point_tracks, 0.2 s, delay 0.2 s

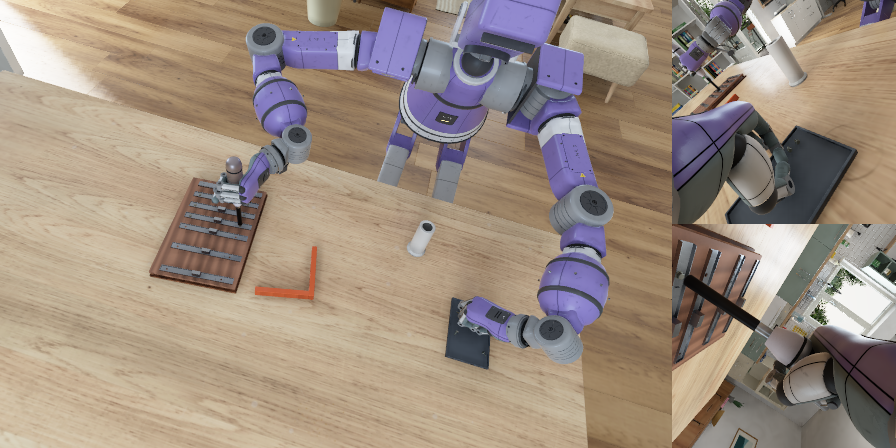R -276 -76 925, -99 4 -10, 9 85 -52, 0, tips 36 64 102, 20 37 69, 5 36 68, -9 33 63. L 300 226 990, -23 48 85, 70 68 -20, 0, tips 17 -40 106, 19 -53 108, 7 -45 63, -10 -43 55. Base. Camera 902, 13 -58 -81
0: (262.7, 185.4, 0.938)
1: (206.1, 183.5, 0.931)
2: (205.5, 191.1, 0.920)
3: (0.036, 0.064, 0.102)
4: (0.020, 0.037, 0.069)
5: (0.005, 0.036, 0.068)
6: (-0.009, 0.033, 0.063)
10: (495.0, 305.4, 0.889)
11: (469.7, 325.4, 0.988)
12: (463.1, 319.0, 0.992)
13: (0.017, -0.040, 0.106)
14: (0.019, -0.053, 0.108)
15: (0.007, -0.045, 0.063)
16: (-0.010, -0.043, 0.055)
base: (0.000, 0.000, 0.000)

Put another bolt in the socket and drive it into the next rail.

0: (263.3, 184.6, 0.935)
1: (206.6, 183.7, 0.928)
2: (206.1, 191.3, 0.918)
3: (0.035, 0.066, 0.101)
4: (0.022, 0.046, 0.057)
5: (0.006, 0.043, 0.058)
6: (-0.009, 0.043, 0.056)
10: (495.4, 304.9, 0.887)
11: (470.1, 325.0, 0.987)
12: (463.4, 318.6, 0.991)
13: (0.018, -0.045, 0.104)
14: (0.020, -0.048, 0.105)
16: (-0.010, -0.042, 0.056)
